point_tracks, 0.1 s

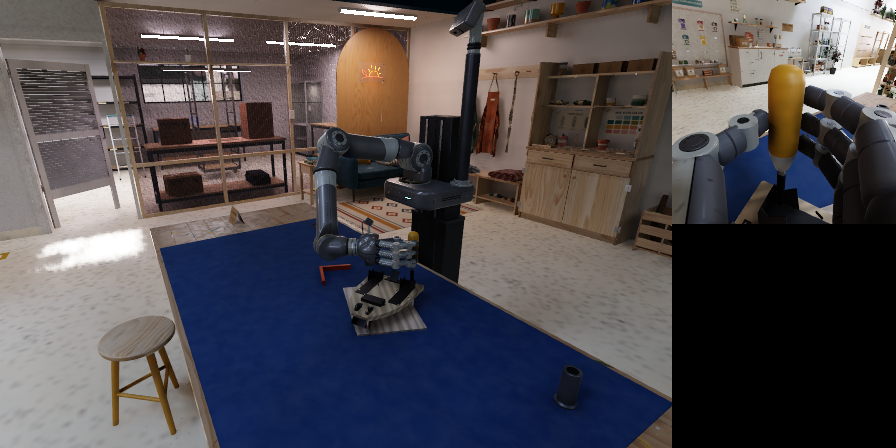R 245 81 1203, 98 2 -18, -18 33 -93, 28, tips 0 -26 175, 30 25 177, 0 26 178, -30 26 178. Base. Camera 690, -2 -94 -33
0: (373.1, 246.6, 1.225)
1: (409.7, 244.9, 1.225)
2: (409.9, 250.8, 1.180)
3: (0.000, -0.026, 0.175)
4: (0.030, 0.025, 0.177)
5: (0.000, 0.026, 0.178)
6: (-0.030, 0.026, 0.178)
base: (0.000, 0.000, 0.000)

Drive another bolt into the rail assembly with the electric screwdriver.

0: (373.1, 247.3, 1.225)
1: (409.7, 246.6, 1.219)
2: (409.8, 250.7, 1.188)
3: (0.000, -0.004, 0.166)
4: (0.030, 0.014, 0.174)
5: (0.000, 0.012, 0.173)
6: (-0.030, 0.012, 0.173)
